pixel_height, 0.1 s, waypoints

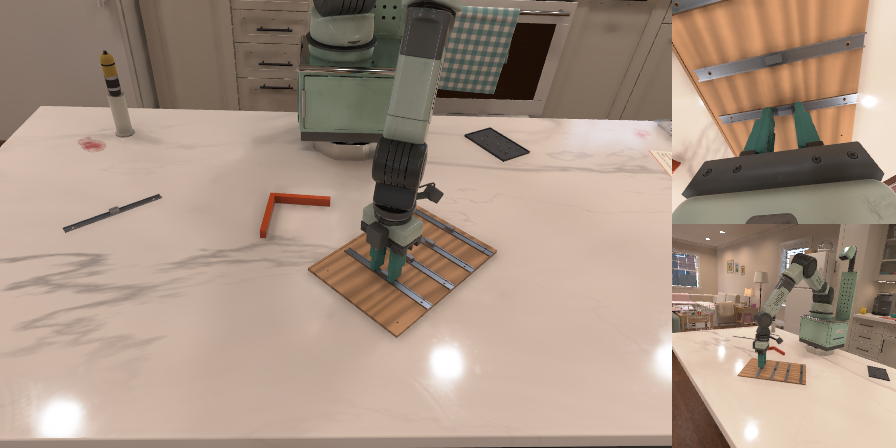R 116 617 650, 1 100 2, 70 0 -71, 30. Camera 649, 3 62 78, 100 -4 0

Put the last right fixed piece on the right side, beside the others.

R383262042499499500500
